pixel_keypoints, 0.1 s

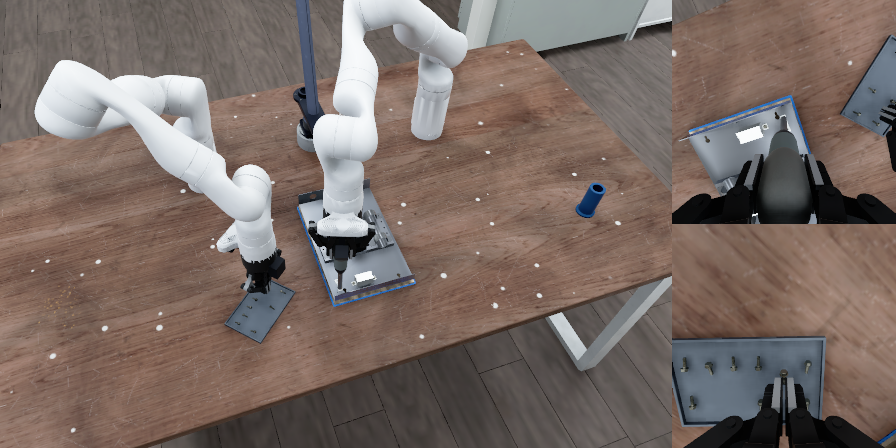R -161 136 1229, -1 62 78, 49 -68 55, 2. L 11 52 1136, -2 62 78, -100 -2 0, 34. Camera 1096, 1 -62 -78

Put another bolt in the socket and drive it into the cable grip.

R422543499426592501431584498 L507479499500534499509535499
